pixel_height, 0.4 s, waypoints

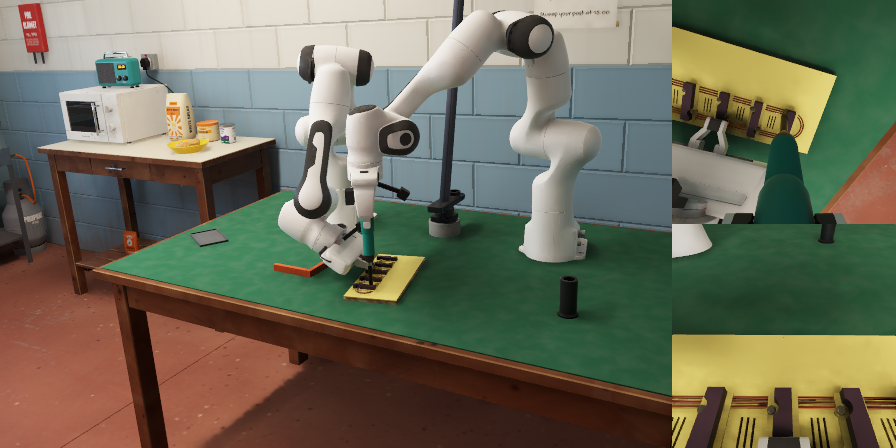R 44 689 1770, 82 49 -30, -34 0 -94, 0. L 44 528 1668, -1 100 0, -7 0 -100, 34. Camera 729, -2 30 95, 100 7 0

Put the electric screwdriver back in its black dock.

R368264038500500500500 L371209229500499500467
